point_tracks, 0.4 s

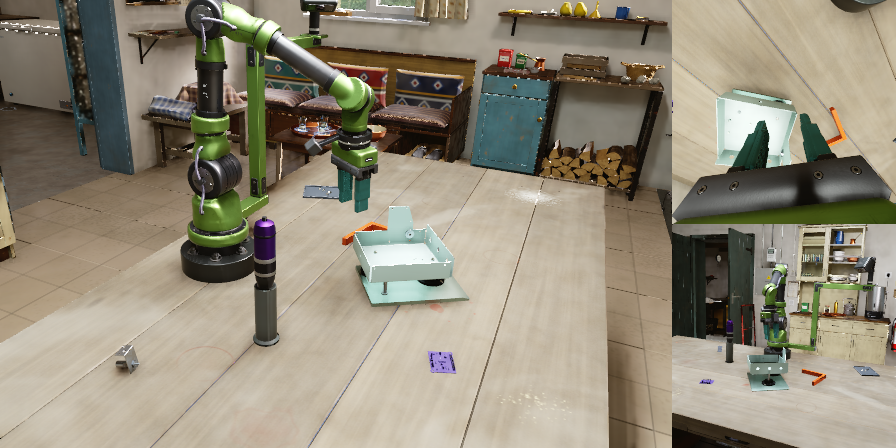R 36 -49 1124, 0 87 49, -56 -40 72, 44. Camera 1361, 4 -91 -41
0: (353.3, 145.0, 1.065)
1: (361.6, 205.5, 1.101)
2: (343.5, 193.9, 1.147)

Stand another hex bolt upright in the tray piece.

0: (358.6, 143.7, 1.159)
1: (367.6, 198.0, 1.201)
2: (349.4, 188.7, 1.241)
